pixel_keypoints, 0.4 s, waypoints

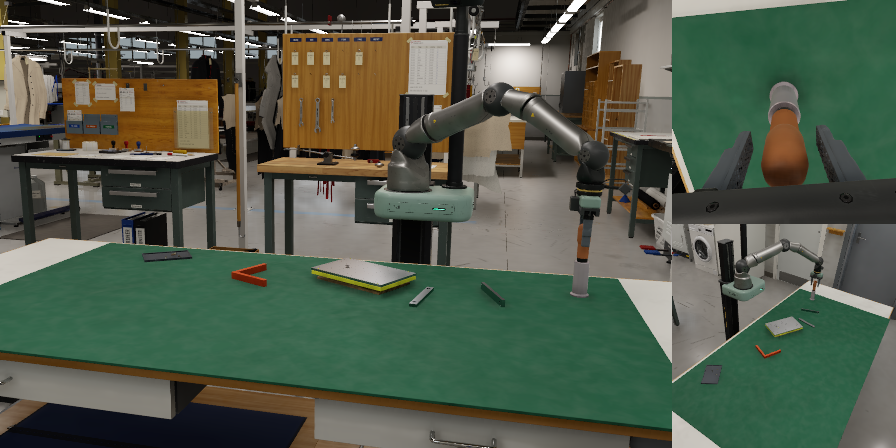R 660 41 1764, -4 98 20, -24 18 -95, 58. Base. Camera 532, 1 -98 -20

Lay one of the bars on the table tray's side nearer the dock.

R750449499743511499747520499 B500500500
